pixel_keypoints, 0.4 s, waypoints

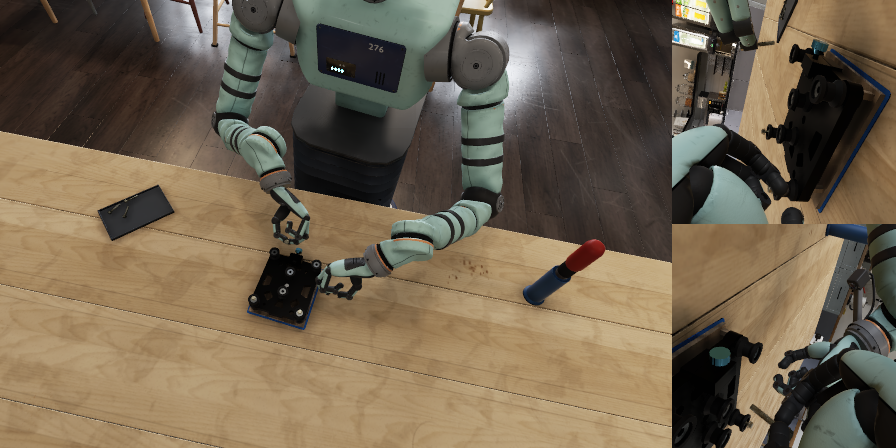R -103 43 793, -28 96 -1, 96 28 -9, 0, tips 15 34 90, 16 45 91, 6 37 55. L -6 148 781, -29 84 46, 96 26 13, 5, tips 14 -27 90, 15 -53 91, 5 -36 62. Base. Camera 1554, 7 -54 -84

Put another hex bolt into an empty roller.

R475452512458534489468537491t500501500i500498499m500500500 L514536500503611500489604499t500500500i500500500m499500500 B500500500
